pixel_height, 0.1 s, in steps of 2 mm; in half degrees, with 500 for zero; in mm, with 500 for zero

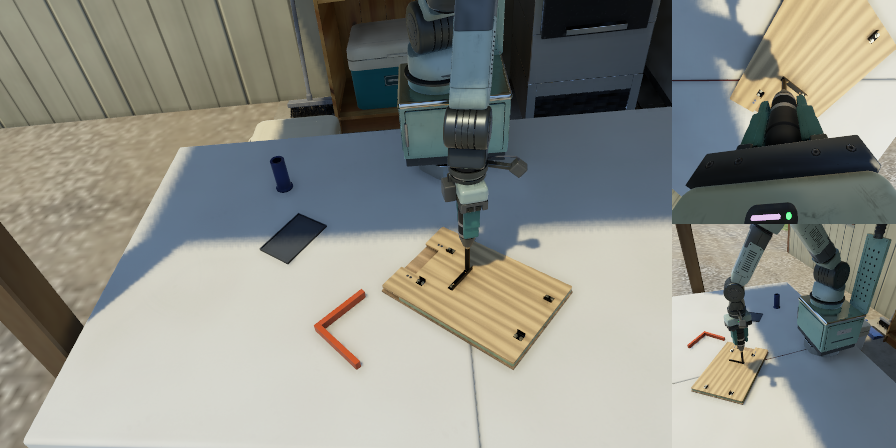R 138 739 769, 0 100 0, 8 0 -100, 36. Camera 1654, -11 67 74, 99 16 0

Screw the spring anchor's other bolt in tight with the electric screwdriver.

R467225455500500500464
